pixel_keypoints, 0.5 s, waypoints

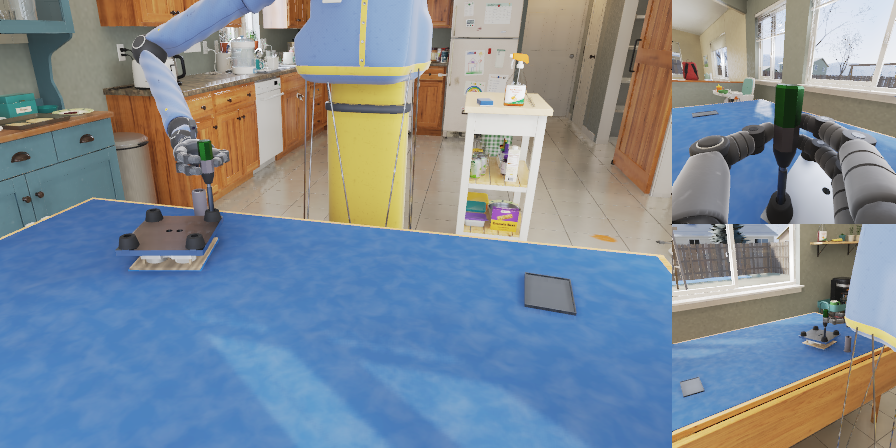R -329 -155 1207, 48 34 -81, -88 18 -45, 25, tips 0 -22 174, 15 26 179, -15 25 178. Base. Camera 522, 0 -93 -38

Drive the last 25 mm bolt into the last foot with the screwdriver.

R360394501377409499365411504t500528487i500475491m500475490 B500500500
